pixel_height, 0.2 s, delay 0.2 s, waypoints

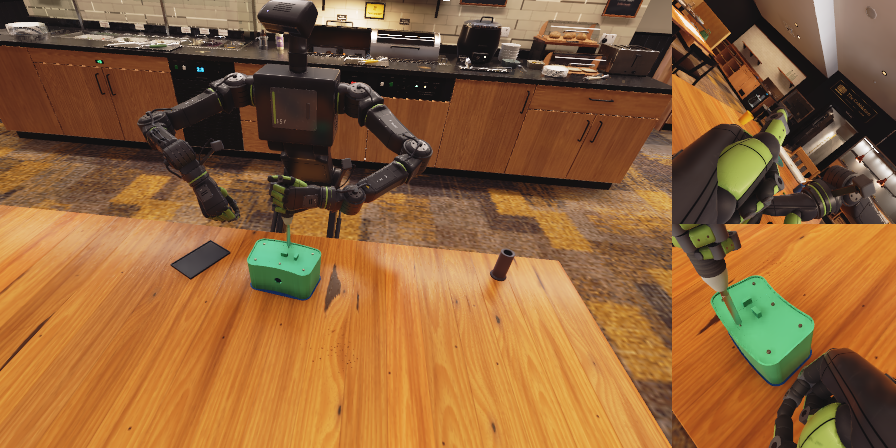R -259 597 847, 45 78 43, 33 31 -89, 0, tips 18 40 106, 19 50 108, 7 43 69, -10 41 62, -21 39 57. L -153 461 801, -87 -8 49, 48 14 87, 0, tips 55 -100 78, 22 -39 74, 5 -35 72, -11 -33 72, -29 -46 78. Base. Camera 748, 3 59 80, 100 -5 0

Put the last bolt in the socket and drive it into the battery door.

R237212151500500500500t500501500i501498499m500500500r500500500l500500500 L268180288499500501500t501500500i500498497m500497496r500498496l500500499 B500500500
